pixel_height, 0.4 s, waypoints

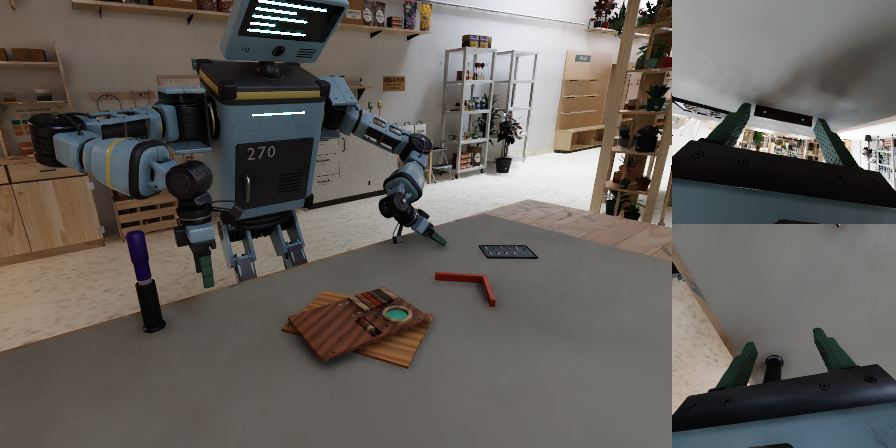R -298 350 743, 0 100 1, 49 1 -87, 76. L 320 455 1204, 72 64 27, -35 0 94, 86. Base. Camera 472, -1 31 95, 100 3 0

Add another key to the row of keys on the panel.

L433237016500500500479 B500500500
